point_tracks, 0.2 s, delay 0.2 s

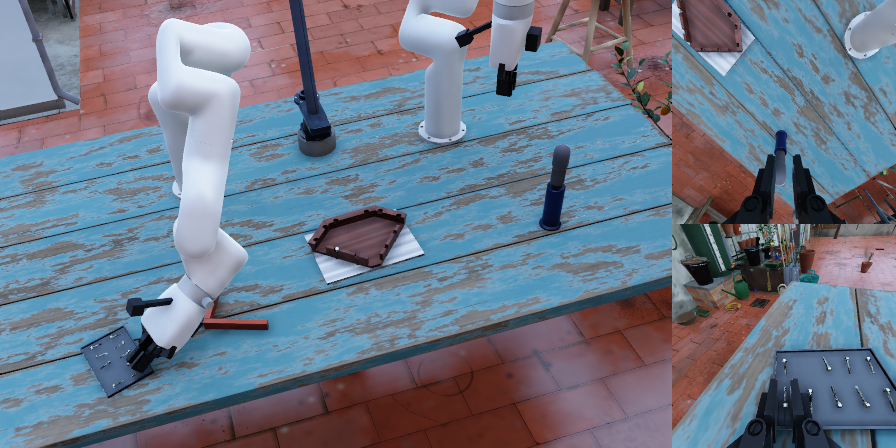R -371 254 1369, -64 77 -2, -58 -47 66, 12. L 345 -289 1447, 8 74 66, 43 -63 65, 17. Camera 1113, -7 -74 -67
0: (181.5, 307.4, 1.370)
1: (144.6, 360.7, 1.358)
2: (137.8, 350.7, 1.379)
10: (510.6, 25.2, 1.367)
11: (508.1, 75.7, 1.459)
12: (503.1, 84.8, 1.434)

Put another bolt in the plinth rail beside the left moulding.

0: (180.7, 308.0, 1.379)
1: (144.7, 361.6, 1.364)
2: (138.7, 353.2, 1.385)
10: (510.7, 25.3, 1.367)
11: (508.1, 75.8, 1.459)
12: (503.1, 84.9, 1.434)
